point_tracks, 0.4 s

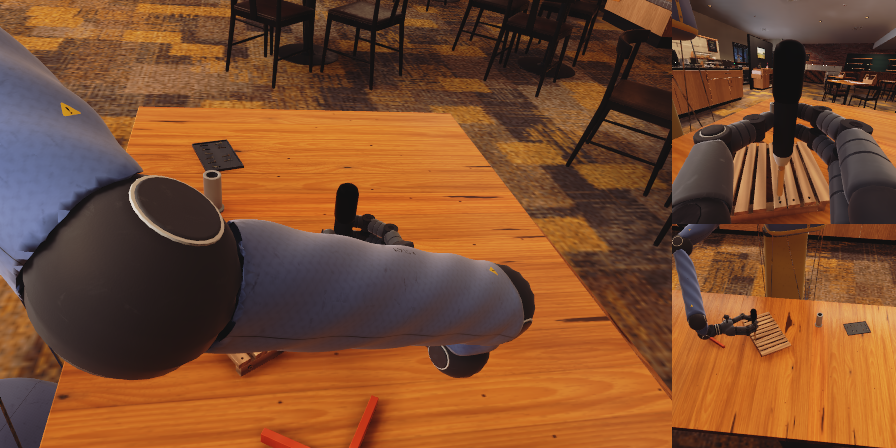R 10 17 853, -55 -52 65, 83 -26 49, 21, tips 0 -22 175, 15 22 177, -15 22 177. Base. Camera 708, 10 -81 -58
0: (388.0, 278.6, 0.775)
1: (330.6, 237.3, 0.843)
2: (352.1, 230.4, 0.863)
3: (0.000, -0.022, 0.175)
4: (0.015, 0.022, 0.177)
5: (-0.015, 0.022, 0.177)
base: (0.000, 0.000, 0.000)

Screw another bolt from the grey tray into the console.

0: (388.1, 279.9, 0.777)
1: (334.8, 237.4, 0.848)
2: (348.4, 232.9, 0.861)
3: (0.000, -0.004, 0.167)
4: (0.015, 0.008, 0.172)
5: (-0.015, 0.006, 0.171)
